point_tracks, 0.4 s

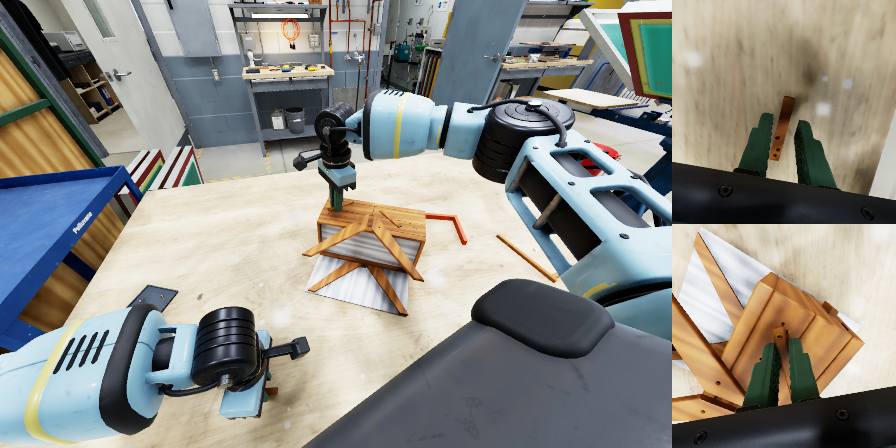R 1 -52 602, 0 74 67, -47 -59 65, 11. L -137 307 422, 0 74 67, 4 67 -74, 22. Base. Head -30 42. Camera 548, 0 -74 -67
0: (335.1, 162.4, 0.521)
1: (338.0, 206.7, 0.592)
2: (332.5, 200.5, 0.612)
10: (244.9, 365.6, 0.342)
11: (259.9, 399.6, 0.407)
12: (264.3, 372.6, 0.438)
base: (0.000, 0.000, 0.000)
head: (-0.519, 0.739)

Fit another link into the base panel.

0: (334.3, 163.6, 0.525)
1: (337.1, 207.4, 0.596)
2: (332.0, 201.5, 0.615)
10: (244.8, 365.5, 0.342)
11: (259.9, 399.5, 0.407)
12: (264.3, 372.6, 0.438)
